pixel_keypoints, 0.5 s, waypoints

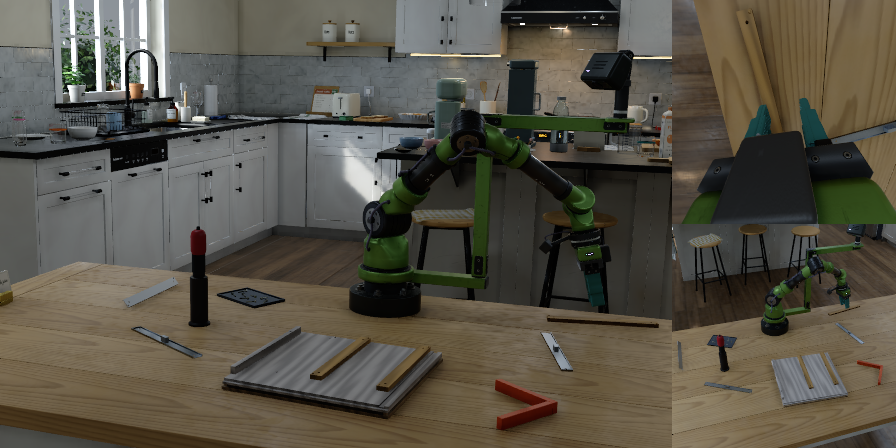R 580 165 1950, 20 98 7, -18 11 -98, 44. Camera 1327, 2 -98 -18

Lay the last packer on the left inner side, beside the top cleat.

R748539507756609511760620511
